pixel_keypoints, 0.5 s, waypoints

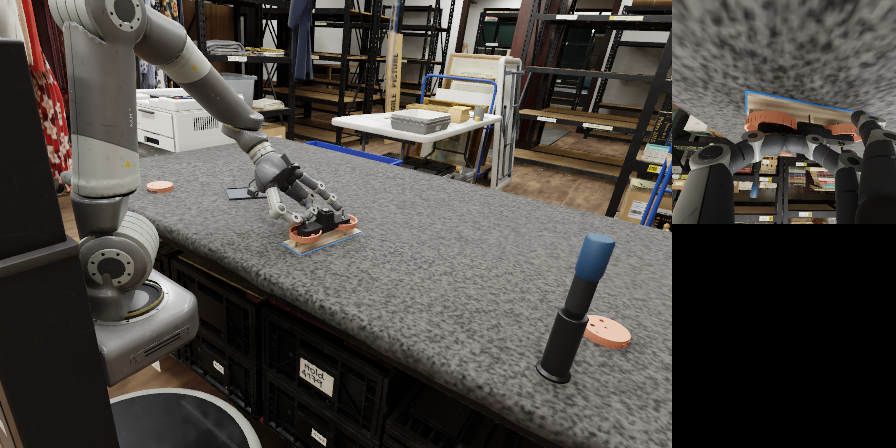R -72 -7 954, 55 84 -5, 53 -30 79, 0, tips 0 -12 158, 30 96 175, 0 10 161, -30 96 176. Base. Camera 427, 7 -92 -40

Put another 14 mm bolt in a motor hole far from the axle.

R441431500465497497472492503t500496500i500519489m500503500r500519489
